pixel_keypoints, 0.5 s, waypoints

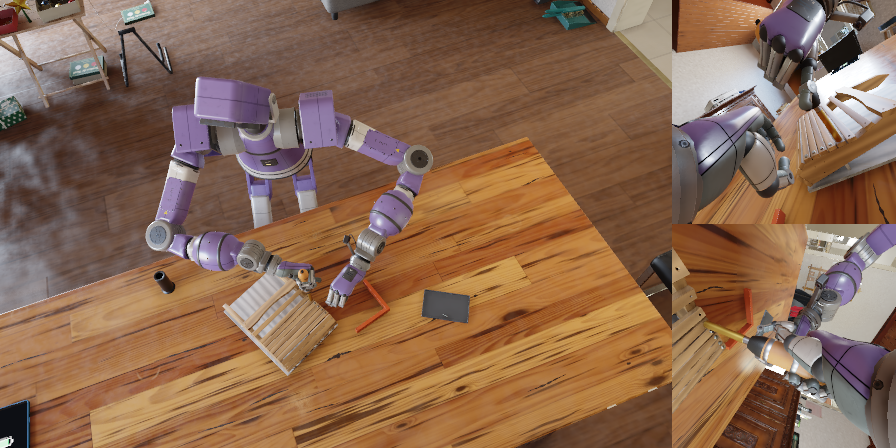R -66 217 1578, 48 87 -13, 86 -44 26, 0, tips 66 96 78, 21 32 75, 5 28 62, -11 27 53. L 0 245 1660, -20 80 57, 55 -40 74, 3, tips 17 -34 106, 19 -60 108, 6 -44 74, -10 -40 66. Base. Camera 2397, -7 -53 -84

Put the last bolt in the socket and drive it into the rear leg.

R458557504473613502481607503t497500502i500501495m501502497r500502497 L507573500501613500497619500t500500500i500500500m500500500r500500499 B500500500
